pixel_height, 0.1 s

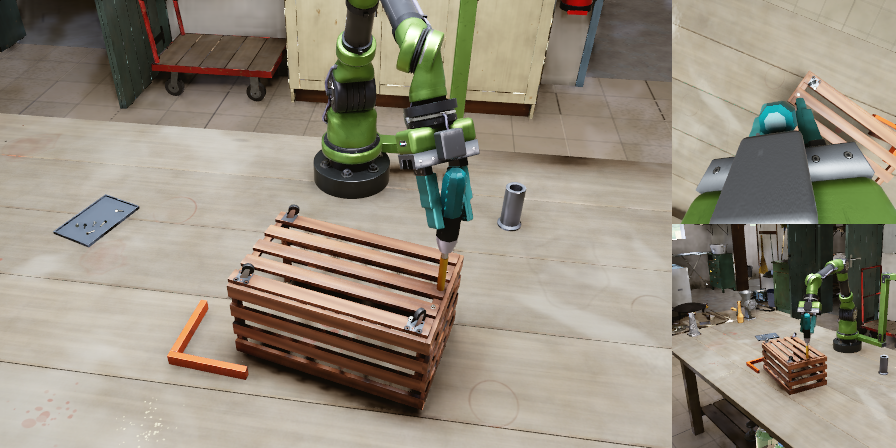R 147 520 694, 19 87 -46, -92 0 -39, 34. Camera 805, -1 61 79, 100 1 0

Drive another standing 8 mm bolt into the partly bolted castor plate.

R448210293500500500490
